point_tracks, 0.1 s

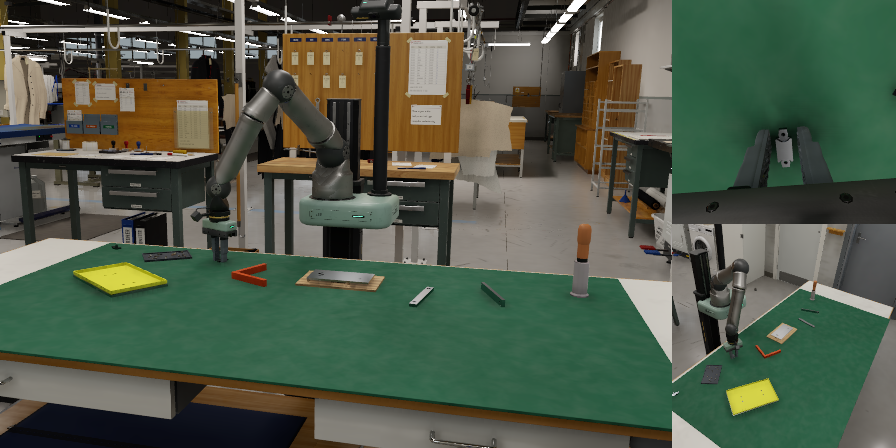R -367 106 2100, -1 98 19, -79 -13 60, 24. Base. Camera 532, 1 -98 -20
0: (218.3, 219.3, 2.076)
1: (223.9, 257.6, 2.086)
2: (214.4, 255.4, 2.113)
base: (0.000, 0.000, 0.000)

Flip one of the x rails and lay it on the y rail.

0: (219.8, 219.0, 2.081)
1: (225.4, 257.2, 2.091)
2: (215.9, 255.0, 2.118)
